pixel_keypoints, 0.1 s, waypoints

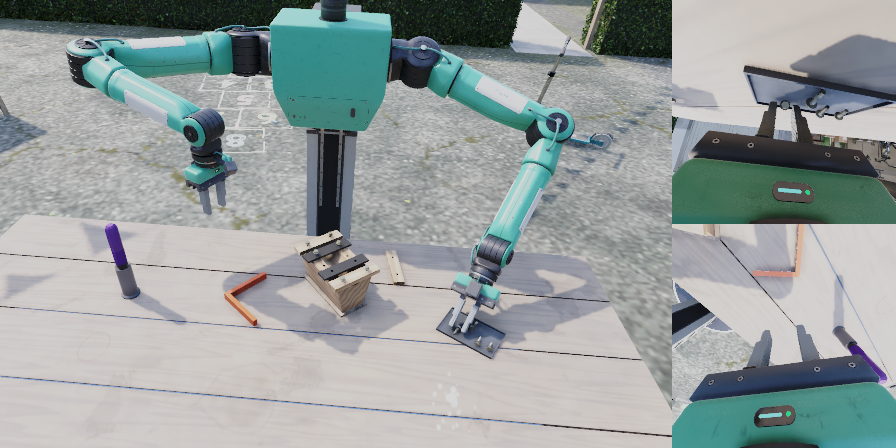R -302 -47 1144, -4 81 59, -56 47 -68, 37. L 310 254 1161, -46 88 -8, 81 38 -46, 22. Base. Camera 1659, 4 -81 -59

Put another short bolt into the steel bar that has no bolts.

R373407500 L642586500629656501613644501 B500500500
